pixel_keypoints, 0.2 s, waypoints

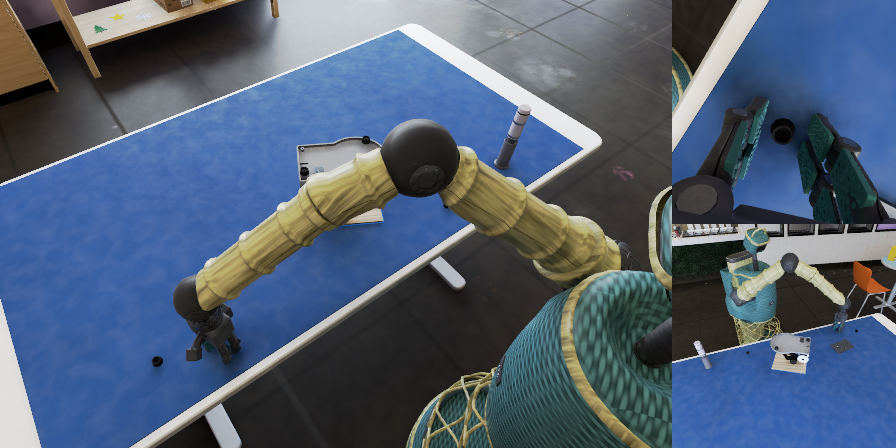R -262 282 998, -1 62 79, -84 -43 33, 42. Base. Camera 981, 0 -61 -79

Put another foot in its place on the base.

R374647500391686505381675495 B500500500
